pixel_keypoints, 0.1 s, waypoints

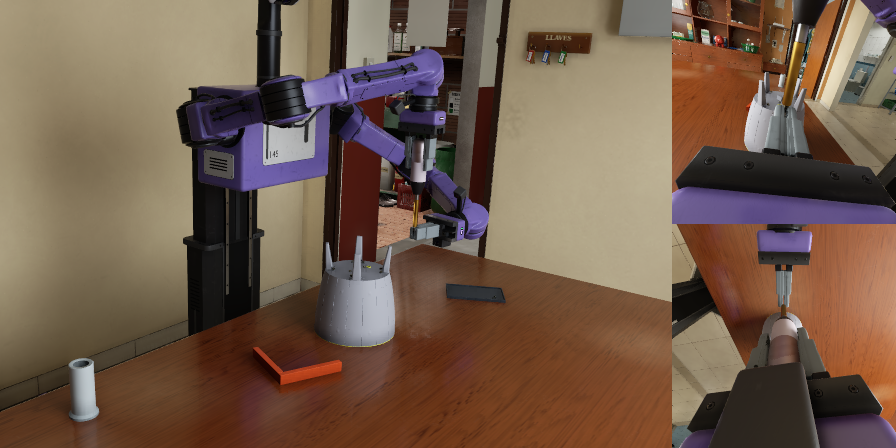R 190 -137 1549, -4 97 25, 80 18 -58, 35. L 190 21 1597, -75 14 -65, -66 -22 72, 3. Base. Camera 619, 4 -97 -26

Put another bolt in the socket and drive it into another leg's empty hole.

R585331501573409499590413502 L611500500575509502584514499 B500500500
